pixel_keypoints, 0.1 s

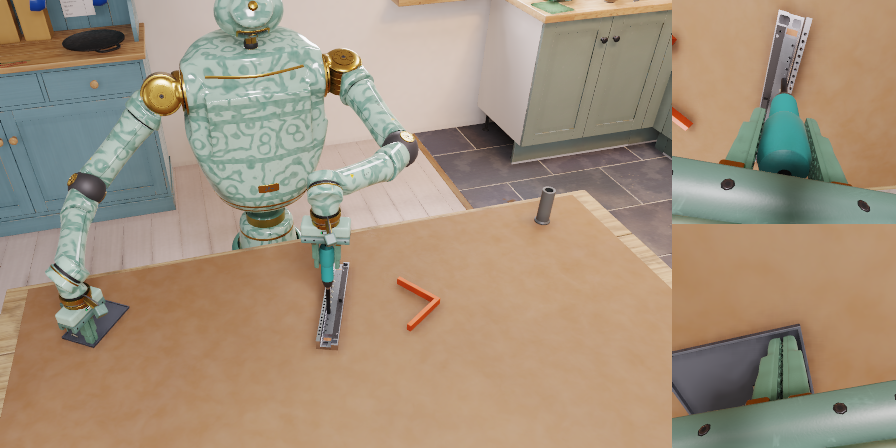R -603 278 1476, 1 80 59, -34 56 -76, 2. L -21 91 1424, 2 80 59, -100 -4 8, 37. Base. Camera 1108, -1 -80 -60

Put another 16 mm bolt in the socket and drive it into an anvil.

R243614500260661502252673498 L489498502480558502500558502
